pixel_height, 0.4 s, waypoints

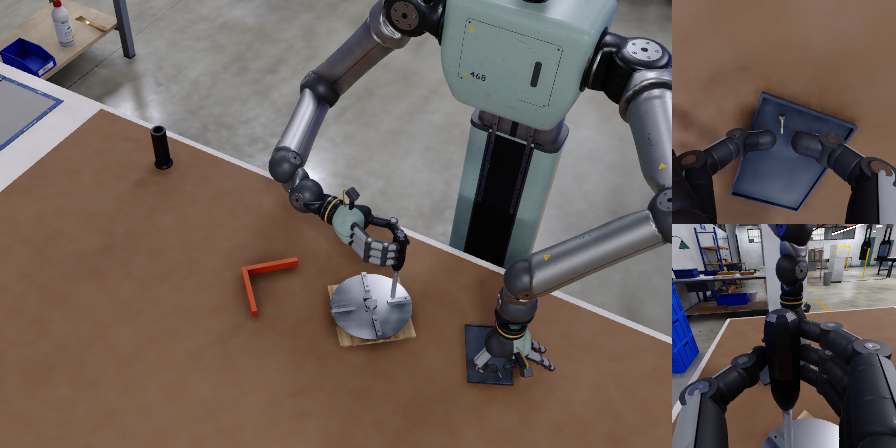R 155 1269 1129, 81 4 -58, -58 -4 -81, 23, tips 0 -21 145, 23 20 146, 0 19 146, -23 19 147. L 378 1453 951, 3 100 1, -98 3 -21, 11, tips 0 15 129, 23 -102 129, 0 -14 131, -23 -101 130. Base. Camera 1477, 2 73 68, 100 -2 0

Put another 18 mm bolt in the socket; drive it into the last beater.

R395248200500500500486t500528487i500485495m500486495r500486494 L499369024500500500501t500500500i500500500m500500500r500499499 B500500500
